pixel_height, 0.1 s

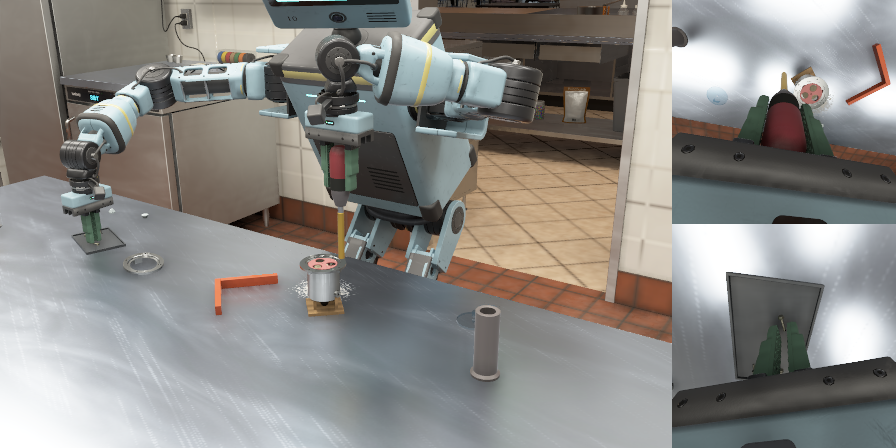R -617 608 1626, 0 100 0, -60 0 -80, 10. L -4 347 1167, -1 100 1, -79 -1 61, 36. Base. Camera 630, -1 34 94, 100 3 0

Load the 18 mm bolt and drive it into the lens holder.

R093235025500500500501 L339180284500500500490 B500500500
